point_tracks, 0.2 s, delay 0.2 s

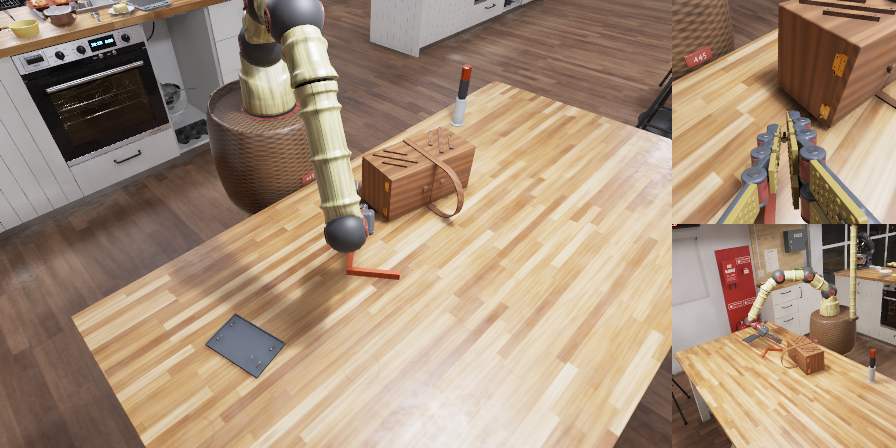R 59 -27 1110, 14 -16 98, 99 0 -14, 6. Base. Camera 1587, -2 -74 -67
0: (353.5, 219.2, 0.992)
1: (353.2, 212.3, 1.112)
2: (363.3, 212.2, 1.108)
base: (0.000, 0.000, 0.000)

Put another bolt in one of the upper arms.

0: (361.0, 175.6, 0.996)
1: (360.2, 188.2, 1.115)
2: (368.1, 187.5, 1.112)
